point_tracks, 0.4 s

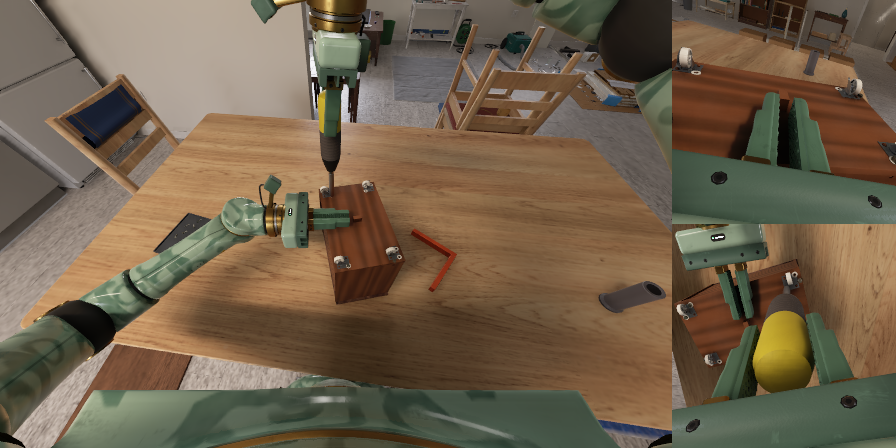R -12 -172 372, -9 60 80, -13 -80 59, 37. L 16 -12 465, 100 -2 5, 5 81 -59, 10. Base. Head 0 54. Camera 563, 0 -59 -81
0: (334.0, 25.8, 0.277)
1: (329.9, 129.2, 0.355)
2: (325.9, 111.0, 0.389)
10: (284.3, 218.7, 0.459)
11: (343.1, 223.3, 0.457)
12: (342.1, 211.8, 0.474)
base: (0.000, 0.000, 0.000)
head: (0.000, 0.941)

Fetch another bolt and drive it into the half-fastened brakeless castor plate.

0: (334.0, 28.0, 0.279)
1: (328.3, 124.0, 0.368)
2: (327.0, 117.7, 0.380)
10: (284.3, 218.7, 0.460)
11: (343.1, 223.3, 0.457)
12: (342.1, 211.9, 0.475)
head: (0.000, 0.939)
